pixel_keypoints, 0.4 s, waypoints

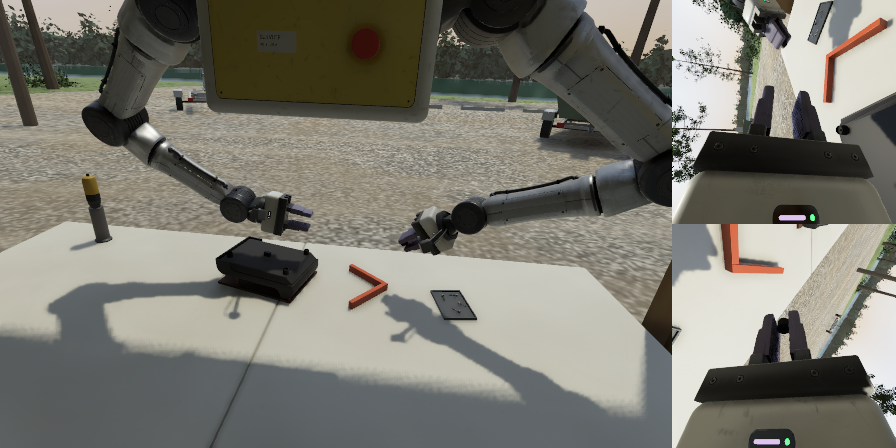R 176 43 880, -68 36 65, -60 -77 -20, 15. L -74 -10 888, 97 23 -3, -21 93 30, 26. Base. Camera 1287, 3 -92 -40

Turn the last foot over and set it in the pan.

R588498530540514499538503499 L438485504485503497485478492 B500500500
